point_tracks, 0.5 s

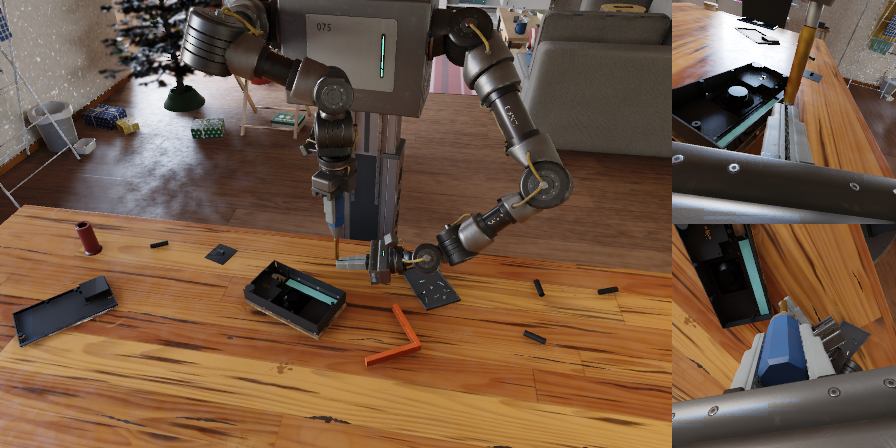R 0 -26 1074, 2 78 62, 52 -54 66, 34. L 14 97 1170, -98 7 20, 11 -62 78, 2. Base. Camera 892, -2 -78 -62
0: (333.6, 166.1, 0.999)
1: (328.5, 217.9, 1.056)
2: (341.0, 205.3, 1.092)
10: (389.2, 259.9, 1.146)
11: (340.9, 259.5, 1.178)
12: (340.0, 265.5, 1.161)
base: (0.000, 0.000, 0.000)

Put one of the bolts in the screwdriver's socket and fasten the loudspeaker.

0: (334.5, 166.0, 1.000)
1: (333.6, 214.0, 1.067)
2: (337.2, 209.1, 1.081)
10: (389.3, 259.8, 1.146)
11: (340.9, 259.6, 1.178)
12: (340.1, 265.2, 1.162)
base: (0.000, 0.000, -0.001)
